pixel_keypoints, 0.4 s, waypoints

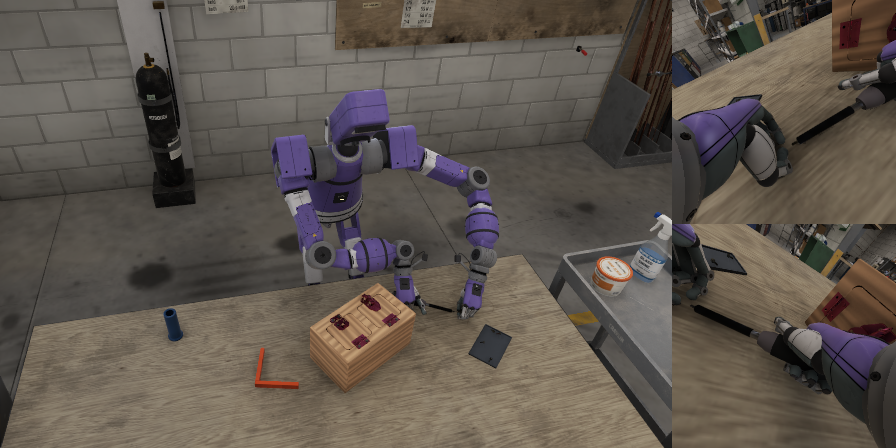R 254 306 1817, 4 77 64, 0 64 -77, 0, tips 65 96 78, 21 30 73, 6 27 61, -11 24 57. L 431 318 1805, -30 73 61, 7 -62 78, 0, tips 16 -36 105, 19 -59 108, 6 -43 72, -10 -40 63. Base. Camera 1386, 3 -76 -64

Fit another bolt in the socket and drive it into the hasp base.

R570588493567619493568626493t500499502i501500495m500503498r500503494 L638597495622625498622635493t500508502i499497500m500500502r500500501 B500500500
